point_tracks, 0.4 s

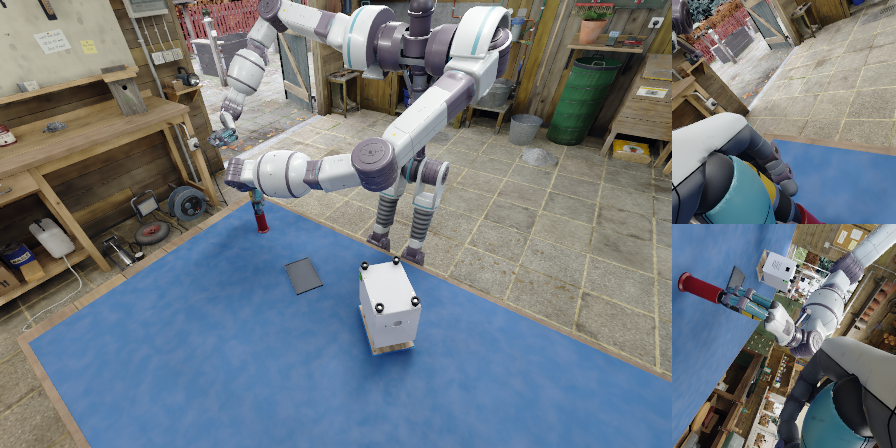R -505 -321 1269, -58 67 -46, 79 32 -53, 0, tips 25 50 133, 28 65 134, 9 55 81. L -306 -74 1239, 4 75 67, 20 65 -74, 30, tips 22 -30 153, 34 -77 155, 9 -84 154. Base. Camera 843, -5 -77 -64
0: (232.4, 128.1, 1.324)
1: (209.4, 143.5, 1.275)
2: (212.2, 144.4, 1.264)
3: (0.025, 0.050, 0.133)
4: (0.028, 0.065, 0.134)
5: (0.009, 0.055, 0.081)
10: (251.4, 179.0, 1.159)
11: (258.1, 208.2, 1.221)
12: (257.8, 200.6, 1.258)
13: (0.022, -0.030, 0.153)
14: (0.034, -0.077, 0.155)
15: (0.009, -0.084, 0.154)
base: (0.000, 0.000, 0.000)

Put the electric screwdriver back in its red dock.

0: (232.3, 128.1, 1.324)
1: (209.3, 143.4, 1.274)
2: (212.2, 144.3, 1.264)
3: (0.025, 0.052, 0.132)
4: (0.028, 0.064, 0.134)
10: (251.4, 179.1, 1.160)
11: (258.1, 210.3, 1.211)
12: (257.7, 198.8, 1.267)
13: (0.022, -0.019, 0.153)
14: (0.034, -0.096, 0.154)
15: (0.009, -0.098, 0.154)
